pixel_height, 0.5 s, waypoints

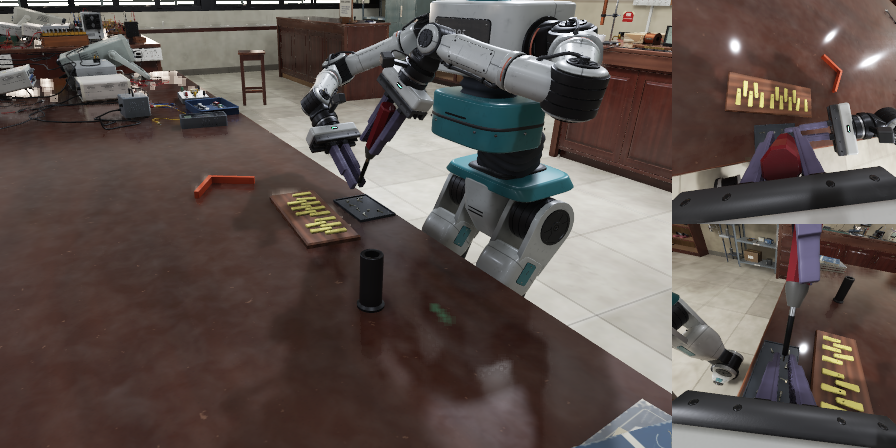R 49 420 1205, 40 62 -68, -86 0 -51, 15. L 78 305 1136, -46 85 26, -45 -48 75, 33. Base. Camera 489, 0 40 91, 100 0 0

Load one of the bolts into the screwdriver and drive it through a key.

R353178073 L369136198498502500467 B500500500
